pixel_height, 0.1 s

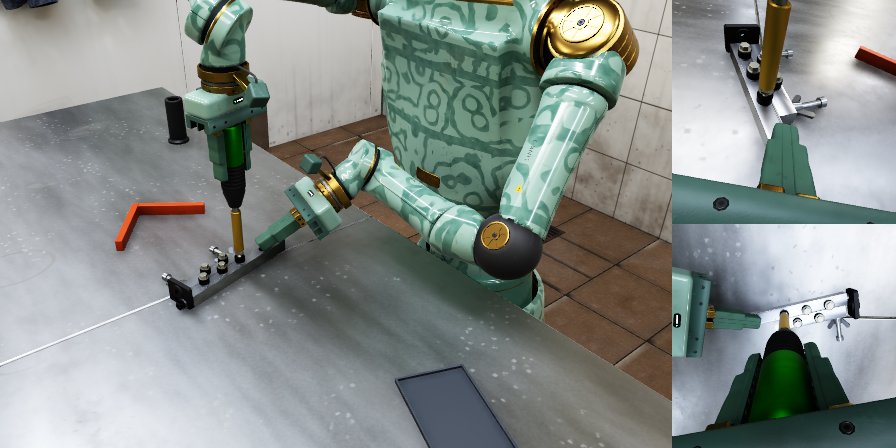R -152 423 873, 0 100 0, -62 0 -78, 36. L -117 579 915, -81 48 -33, -38 0 93, 0. Base. Camera 613, 0 51 86, 100 0 0

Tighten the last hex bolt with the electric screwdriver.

R231169185500500500490 L264244026501500498500 B500500500
